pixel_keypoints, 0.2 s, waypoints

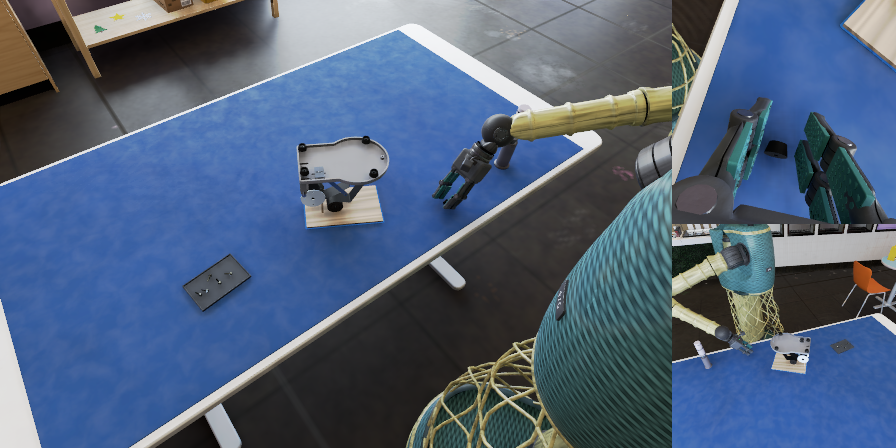R 318 -74 1249, -48 74 47, -53 -67 52, 36. Base. Camera 981, 0 -61 -79

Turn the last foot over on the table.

R627412486614472500601453500 B500500500
